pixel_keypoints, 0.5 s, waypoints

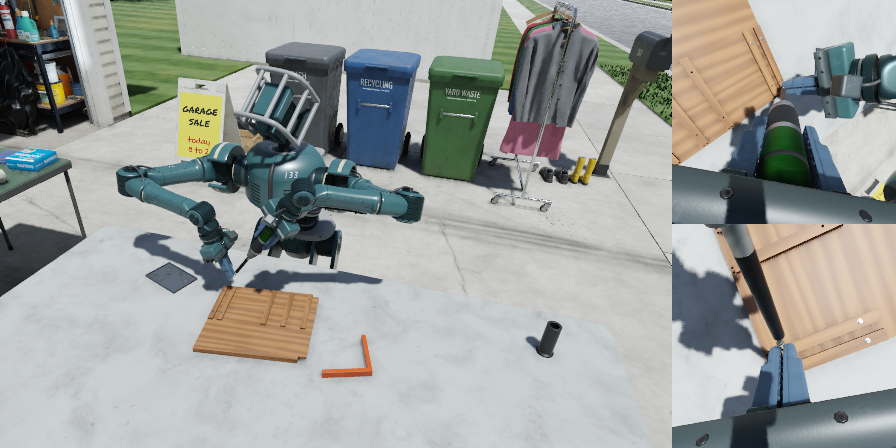R -326 151 1361, 30 87 40, -27 48 -83, 2. L -207 45 1257, -59 61 54, -55 -78 29, 35. Base. Camera 930, 4 -86 -51

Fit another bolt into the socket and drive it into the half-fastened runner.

R379519495397567492394571498 L449483500425518496428526504 B500500500
